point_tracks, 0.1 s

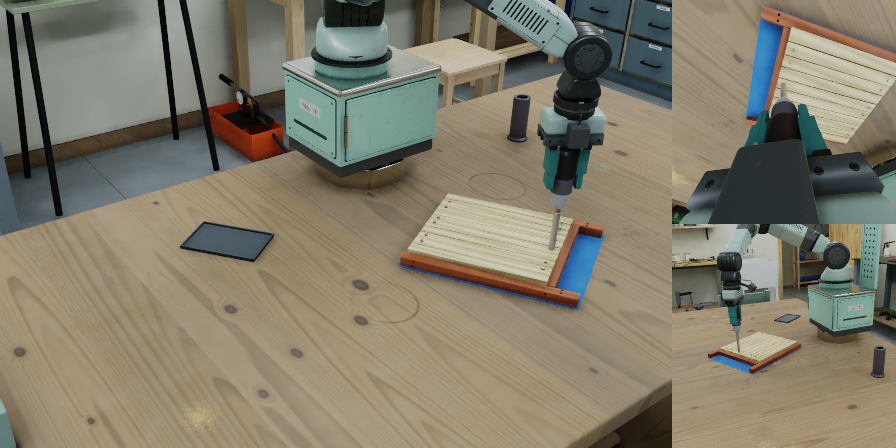R 381 -75 1345, 0 86 51, -100 2 -2, 36. Camera 778, 0 -87 -50
0: (572.5, 112.1, 1.284)
1: (578.4, 178.2, 1.346)
2: (545.1, 178.7, 1.345)

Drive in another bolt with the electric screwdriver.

0: (571.8, 113.6, 1.285)
1: (574.6, 179.7, 1.347)
2: (547.3, 180.0, 1.346)
